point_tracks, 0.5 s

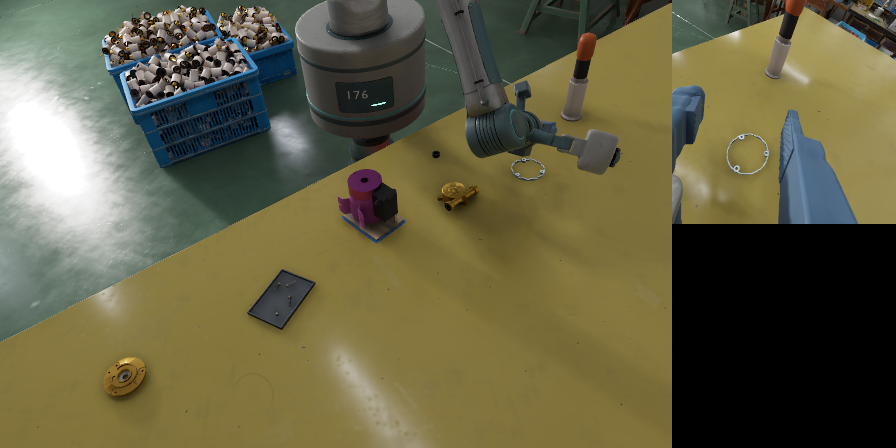R 418 -187 1048, 64 -15 75, 75 34 -57, 78. Base. Camera 781, -13 -70 -71
0: (523.6, 129.4, 0.957)
1: (522.6, 122.9, 1.076)
2: (571.0, 134.5, 1.020)
base: (0.000, 0.000, 0.000)

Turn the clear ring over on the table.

0: (527.7, 131.1, 0.959)
1: (527.3, 123.8, 1.076)
2: (575.7, 135.7, 1.020)
